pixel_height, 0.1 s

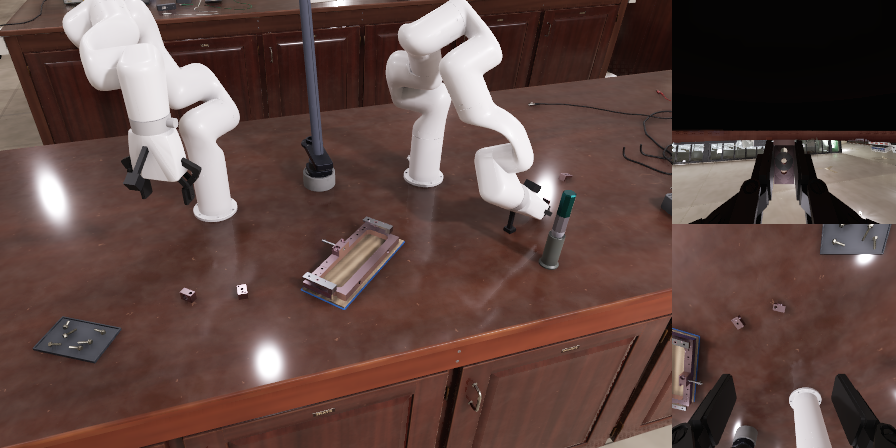R -354 568 912, 0 100 0, -97 0 24, 89. L 571 806 1215, 70 53 48, -57 0 82, 19. Camera 839, 0 58 82, 100 0 0

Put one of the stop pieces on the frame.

R166193271 L538199061499501503481
